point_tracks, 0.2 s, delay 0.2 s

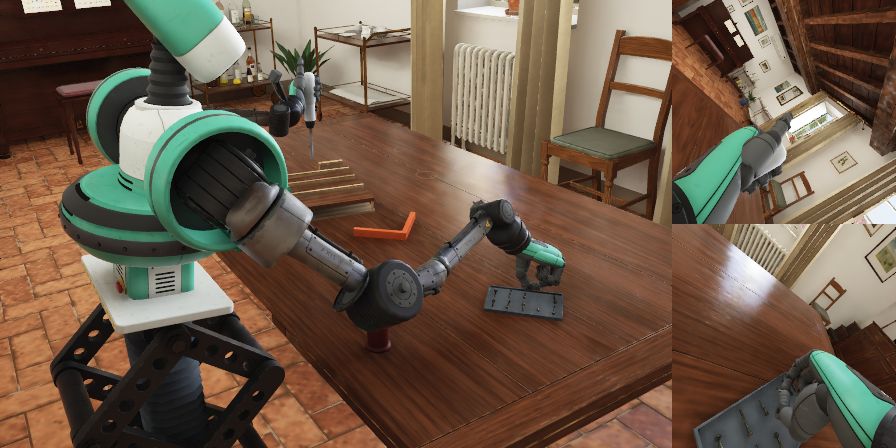R 409 135 1316, 12 91 39, 97 -20 16, 0, tips 18 41 106, 19 53 108, 7 45 63, -11 43 56, -22 41 51. L -25 -384 1723, 85 -42 32, 48 38 -79, 0, tips 66 -96 78, 21 -40 85, 5 -34 76, -11 -32 71, -28 -41 75. Base. Camera 706, -4 -91 -41
0: (538.5, 236.2, 1.269)
1: (533.9, 291.1, 1.315)
2: (543.0, 289.0, 1.318)
3: (0.018, 0.041, 0.106)
4: (0.019, 0.053, 0.108)
5: (0.007, 0.045, 0.063)
6: (-0.011, 0.043, 0.056)
7: (-0.022, 0.041, 0.051)
10: (285.6, 93.2, 1.685)
11: (327.3, 77.8, 1.715)
12: (323.7, 76.2, 1.731)
13: (0.066, -0.096, 0.078)
14: (0.021, -0.040, 0.085)
15: (0.005, -0.034, 0.076)
16: (-0.011, -0.032, 0.071)
17: (-0.028, -0.041, 0.075)
base: (0.000, 0.000, 0.000)

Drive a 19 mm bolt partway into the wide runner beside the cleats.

0: (521.0, 219.8, 1.306)
1: (527.7, 277.1, 1.330)
2: (535.8, 273.9, 1.335)
3: (0.020, 0.055, 0.096)
4: (0.022, 0.039, 0.097)
6: (-0.011, 0.043, 0.055)
10: (311.4, 94.0, 1.646)
11: (354.9, 76.2, 1.659)
12: (352.1, 75.2, 1.676)
13: (0.064, -0.095, 0.080)
14: (0.022, -0.040, 0.078)
15: (0.005, -0.035, 0.069)
16: (-0.011, -0.033, 0.066)
17: (-0.028, -0.041, 0.073)
